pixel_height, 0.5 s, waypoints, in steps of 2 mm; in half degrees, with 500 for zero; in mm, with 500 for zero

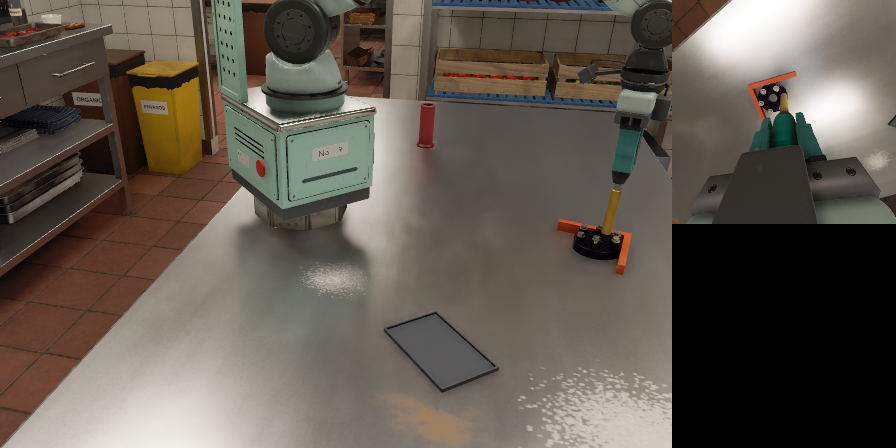R 483 366 937, 0 100 0, -54 0 -84, 33. Camera 1318, 0 46 89, 100 0 0

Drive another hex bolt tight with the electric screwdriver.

R623160475500500500467
